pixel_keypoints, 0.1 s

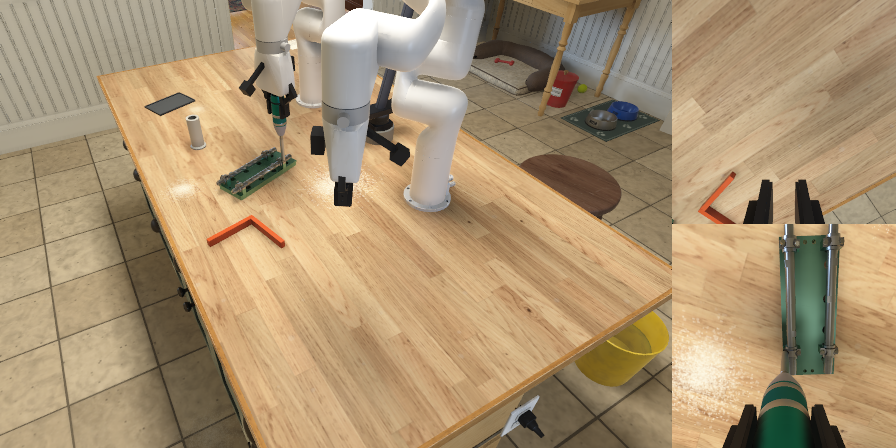R -150 -305 1210, 1 75 66, -76 -42 49, 37. L 14 -60 835, -1 75 66, -9 65 -75, 15. Camera 771, 0 -76 -66

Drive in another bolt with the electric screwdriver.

R437252498444322505439319490 L508360500
